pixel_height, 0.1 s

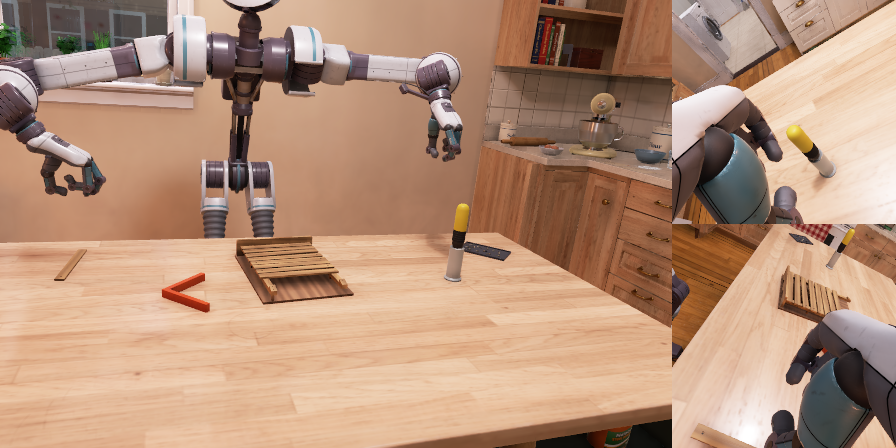R -624 363 1280, -2 99 12, 99 0 15, 19, tips 25 31 133, 26 86 135, 9 54 93. L 315 234 1485, 0 100 0, -41 1 91, 18, tips 24 -31 134, 25 -85 136, 8 -55 93. Base. Camera 539, 2 29 96, 100 -8 0

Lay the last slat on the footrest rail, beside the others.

R074209142500500500501t500500500i500500500m500500500 L440159305500500500501t500500500i500500500m500500500 B500500500
